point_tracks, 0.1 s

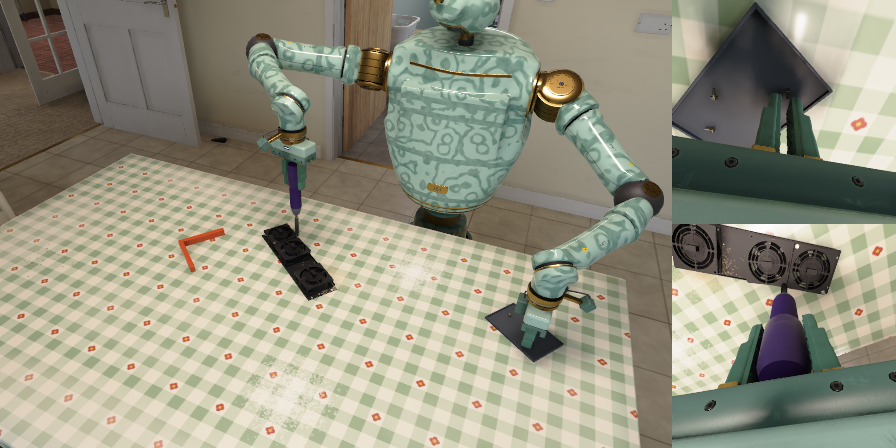R -108 -111 1202, -1 82 58, -80 -36 49, 37. L 428 258 1024, -1 82 58, -46 51 -72, 8. Base. Camera 821, 1 -81 -58
0: (291.8, 138.5, 1.133)
1: (302.0, 184.2, 1.188)
2: (285.6, 177.4, 1.216)
10: (541.2, 299.8, 0.955)
11: (525.9, 342.8, 1.014)
12: (527.9, 334.1, 1.035)
base: (0.000, 0.000, 0.000)

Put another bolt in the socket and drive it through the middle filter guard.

0: (291.9, 138.6, 1.133)
1: (300.7, 183.7, 1.191)
2: (287.1, 178.0, 1.214)
10: (540.4, 300.8, 0.958)
11: (525.1, 343.8, 1.017)
12: (527.2, 334.9, 1.038)
